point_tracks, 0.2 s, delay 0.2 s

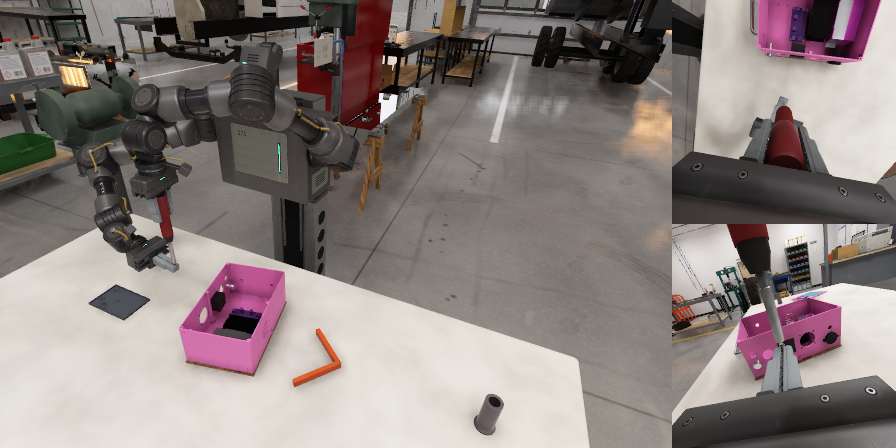R -468 124 1082, 88 39 -26, -44 46 -77, 2. L -453 -27 983, -4 85 53, -31 49 -81, 35. Base. Camera 838, 4 -85 -53
0: (141.4, 248.8, 1.113)
1: (175.3, 263.9, 1.090)
2: (169.5, 268.1, 1.073)
10: (151.9, 170.7, 0.919)
11: (154.6, 217.9, 0.961)
12: (168.8, 208.0, 1.005)
base: (0.000, 0.000, 0.000)

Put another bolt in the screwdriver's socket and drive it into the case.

0: (141.0, 247.7, 1.111)
1: (174.8, 263.0, 1.087)
2: (169.4, 266.8, 1.071)
10: (151.9, 170.3, 0.919)
11: (156.3, 216.4, 0.965)
12: (167.3, 208.8, 0.999)
